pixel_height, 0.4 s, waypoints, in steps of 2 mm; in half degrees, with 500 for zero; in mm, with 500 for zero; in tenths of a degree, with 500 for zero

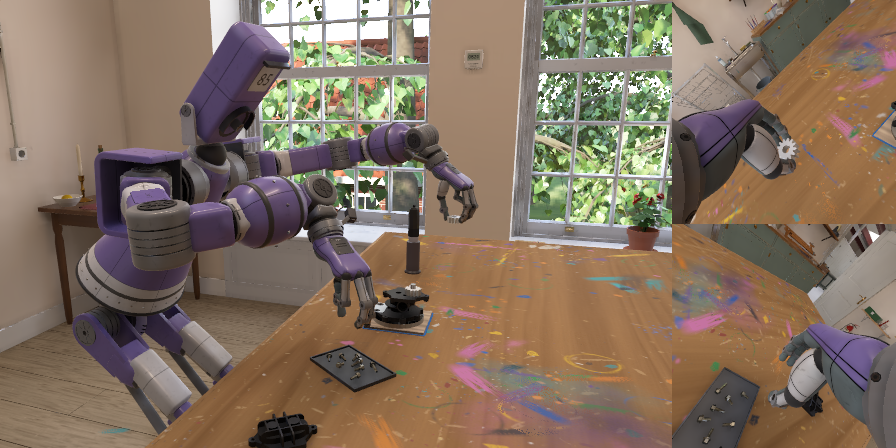R 24 363 873, -1 100 -8, 53 -7 -84, 50, tips 16 14 124, 24 80 125, 6 80 125, -10 40 66. L 301 293 1345, 0 100 0, -82 0 57, 27, tips 15 -27 124, 24 -68 125, 6 -68 124, -10 -43 56. Base. Camera 1256, 0 22 97, 100 1 0

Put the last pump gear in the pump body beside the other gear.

R351314446500500500501t500500500i500500500m501501500r500500500 L437231469500547500486t502481495i498512497m500508498r500500500 B500500500
